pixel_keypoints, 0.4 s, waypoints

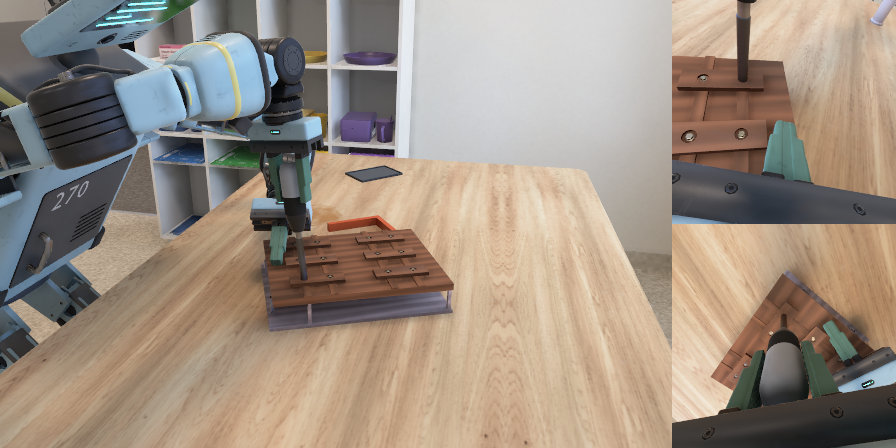R -70 -49 937, 11 93 34, -87 -8 49, 37. L -109 61 1053, -5 82 -57, -100 0 9, 0. Base. Camera 1286, -1 -93 -38

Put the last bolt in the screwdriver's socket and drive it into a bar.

R448347498472457500447455495 L447486505436568512446568512 B500500500
